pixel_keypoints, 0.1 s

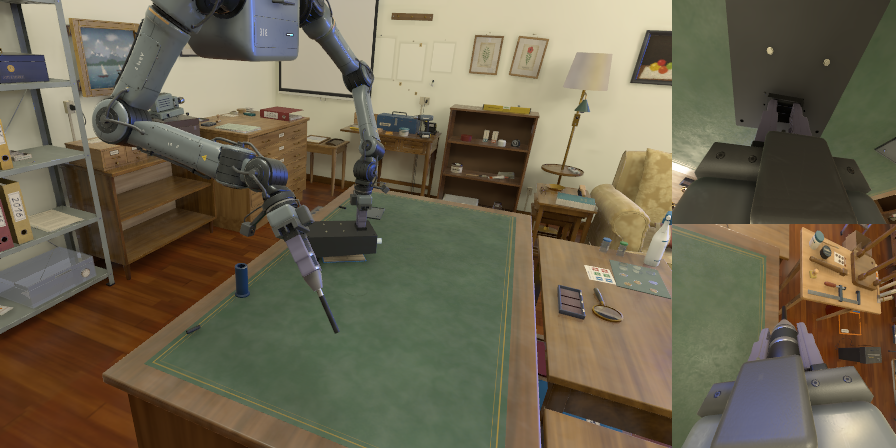R -50 85 793, 44 88 -19, -17 -12 -98, 37. L 94 -2 1561, -5 92 39, -15 -39 91, 21. Base. Camera 750, 5 -92 -40

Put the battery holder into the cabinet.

R448482499476563494470563505 L526454500523495503526503497 B500500500
